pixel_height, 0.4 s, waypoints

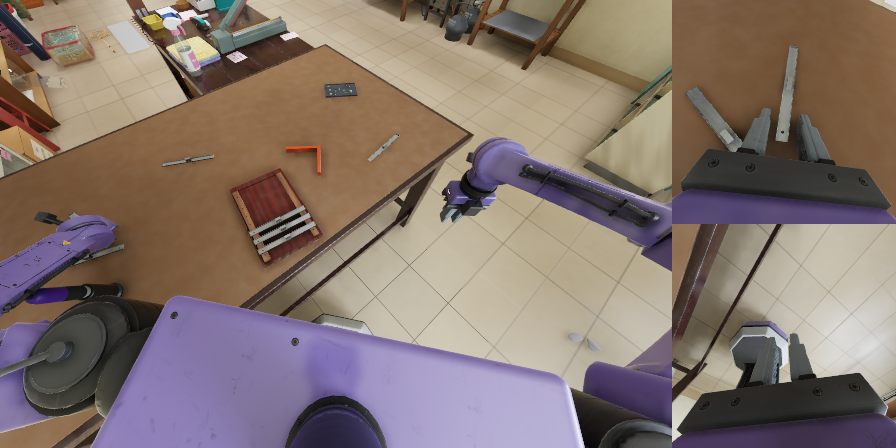R 307 531 313, 0 100 0, 100 0 -3, 19. L -722 620 305, -66 67 34, 47 1 88, 38. Base. Camera 643, 0 88 48, 100 0 0

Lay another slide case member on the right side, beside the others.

R448215112 L086226057506491494500 B500500500
